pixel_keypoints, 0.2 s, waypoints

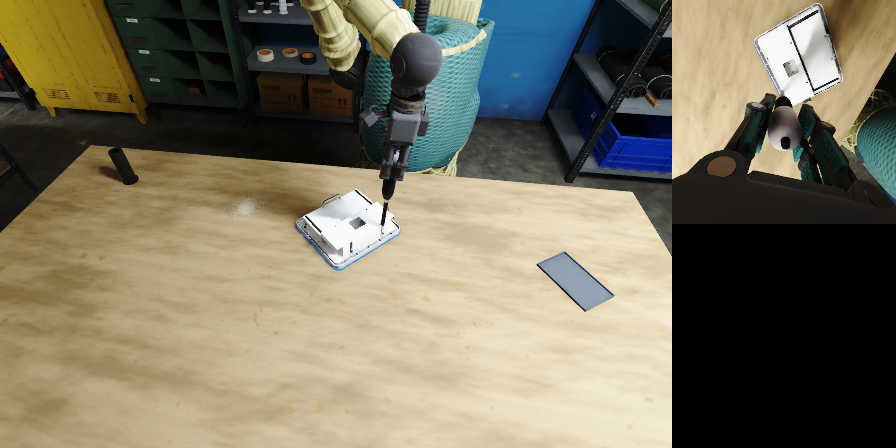R 123 -127 793, -5 65 76, 11 -75 65, 32. Base. Camera 750, -1 -68 -73

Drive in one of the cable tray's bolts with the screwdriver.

R565356516554434518554415510 B500500500
